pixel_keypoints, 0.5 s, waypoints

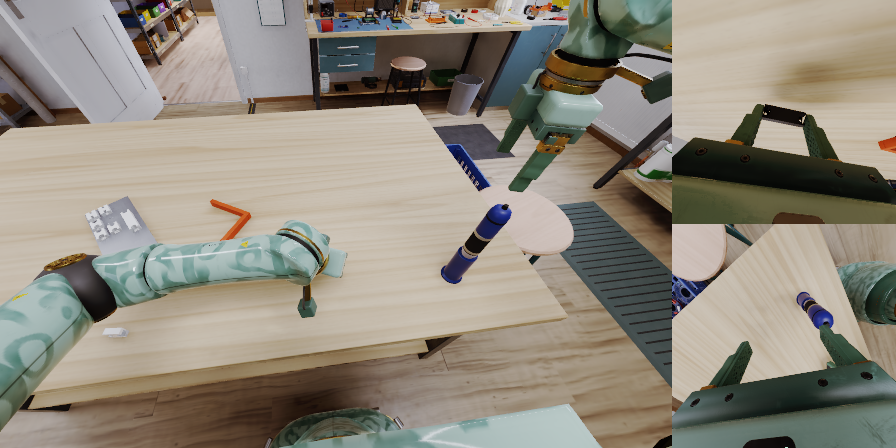R 292 -101 398, 0 63 78, -23 76 -61, 95. L -25 80 536, 14 19 97, -96 -22 19, 55. Base. Camera 519, 0 -63 -78

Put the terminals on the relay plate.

R727292500667379500682442500 L394495558400538506423555496 B500500500
